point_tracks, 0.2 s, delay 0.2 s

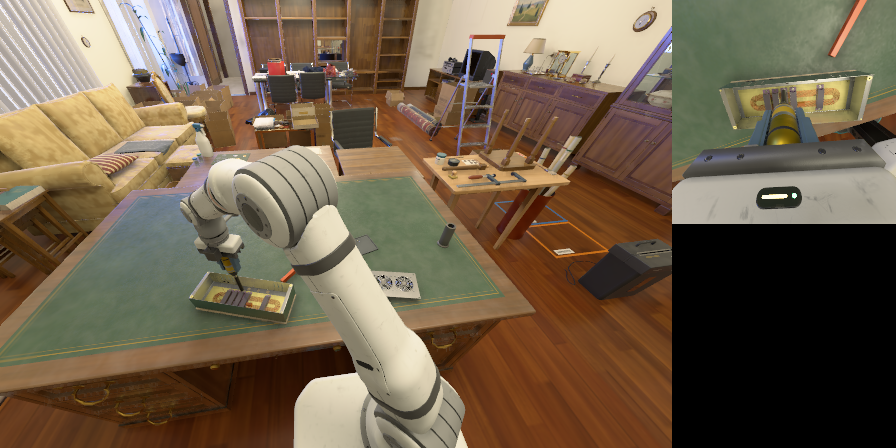R -319 128 679, -1 75 66, 99 12 -12, 32. Base. Camera 709, 0 -75 -66
0: (216.0, 237.4, 0.599)
1: (221.7, 264.2, 0.682)
2: (237.7, 266.6, 0.676)
base: (0.000, 0.000, 0.000)

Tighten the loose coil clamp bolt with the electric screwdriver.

0: (216.0, 238.0, 0.600)
1: (226.6, 265.4, 0.681)
2: (232.8, 266.3, 0.679)
